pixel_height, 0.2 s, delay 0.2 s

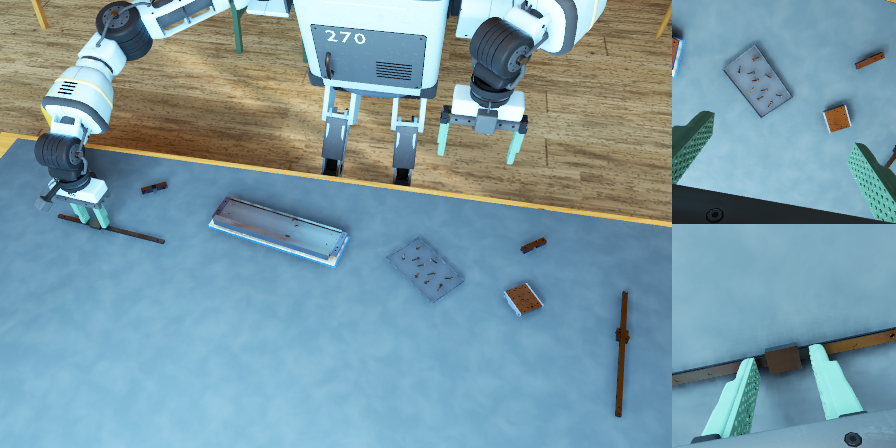R -563 988 855, 0 100 0, -96 0 29, 42. L 241 692 752, 0 100 0, 98 0 -20, 110. Base. Camera 1013, -1 76 65, 100 1 0

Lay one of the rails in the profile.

R095221017500500500500 L475150321 B500500500
